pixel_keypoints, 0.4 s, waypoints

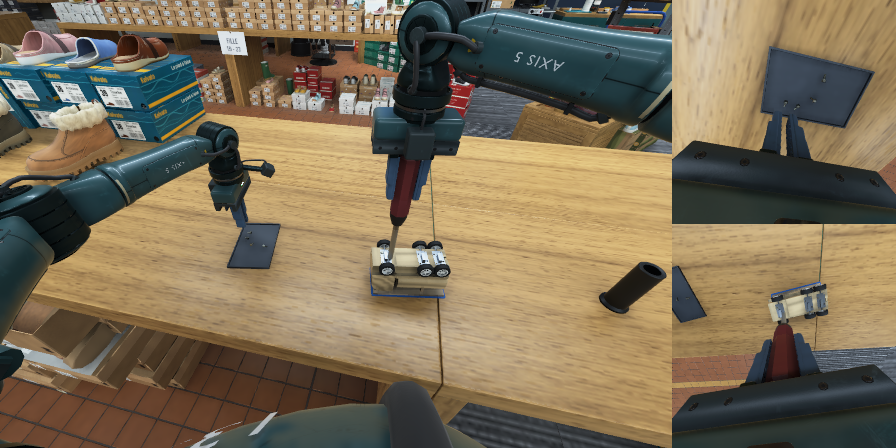R 105 -52 444, 0 75 67, 100 3 -3, 29. L -230 -9 692, 0 74 67, -5 67 -74, 9. Base. Head 13 42. Camera 505, 0 -74 -67

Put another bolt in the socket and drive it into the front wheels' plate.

R580339505559452503572452506 L393431500404501496407486504 B500500500 E500500
